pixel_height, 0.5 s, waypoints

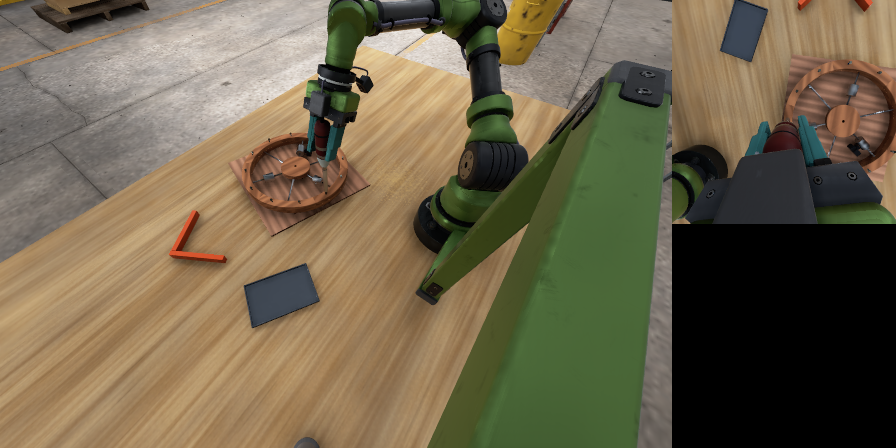R -30 345 420, -22 93 -29, -79 0 61, 39. Camera 534, 0 83 55, 100 0 0

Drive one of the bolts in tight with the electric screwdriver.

R322155173500500500490
